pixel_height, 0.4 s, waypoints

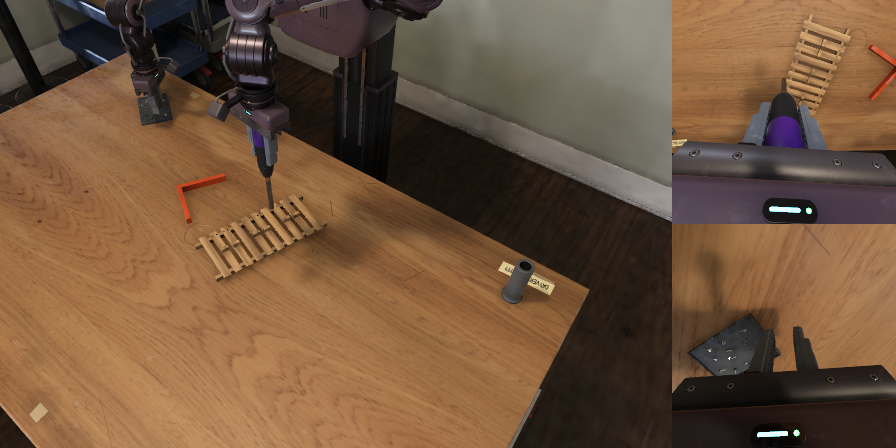R -519 877 1239, 0 100 0, -11 0 -99, 21. L -131 621 730, 0 100 0, -72 0 69, 31. Base. Camera 964, 1 75 66, 100 -1 0

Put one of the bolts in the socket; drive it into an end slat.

R157105087500488500490 L262149340500503500469 B500500500
